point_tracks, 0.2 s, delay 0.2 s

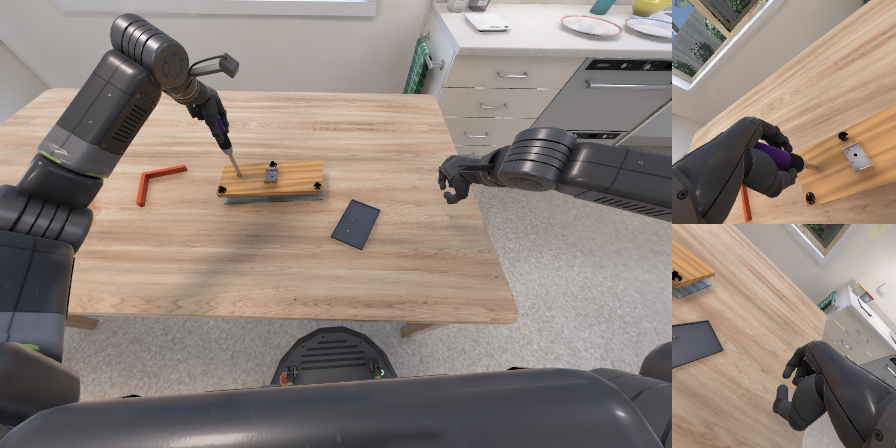R 259 -72 541, -1 54 84, -6 -84 54, 2, tips 18 34 107, 18 60 108, 7 43 74, -10 40 66, -21 39 60. L -287 -226 561, -3 60 80, 19 79 -58, 23, tips 16 -27 124, 24 -64 125, 6 -66 124, -10 -43 56, -22 -42 50. Base. Head -3 53. Camera 560, 0 -53 -85
0: (468.7, 152.7, 0.440)
1: (444.8, 196.5, 0.535)
2: (441.8, 189.2, 0.547)
3: (0.018, 0.034, 0.107)
4: (0.018, 0.060, 0.108)
5: (0.007, 0.043, 0.074)
6: (-0.010, 0.040, 0.066)
7: (-0.021, 0.039, 0.060)
10: (197.1, 77.9, 0.465)
11: (218.5, 136.5, 0.549)
12: (220.4, 127.0, 0.574)
13: (0.016, -0.027, 0.124)
14: (0.024, -0.064, 0.125)
15: (0.006, -0.066, 0.124)
16: (-0.010, -0.043, 0.056)
17: (-0.022, -0.042, 0.050)
base: (0.000, 0.000, 0.000)
head: (-0.059, 0.922)

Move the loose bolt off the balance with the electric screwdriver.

0: (468.9, 152.7, 0.440)
1: (444.9, 196.6, 0.535)
2: (441.9, 189.2, 0.547)
3: (0.018, 0.034, 0.106)
4: (0.018, 0.061, 0.108)
5: (0.007, 0.043, 0.073)
10: (196.3, 75.8, 0.462)
11: (218.3, 133.4, 0.550)
12: (219.6, 127.2, 0.566)
13: (0.018, -0.048, 0.117)
14: (0.022, -0.053, 0.122)
15: (0.006, -0.055, 0.120)
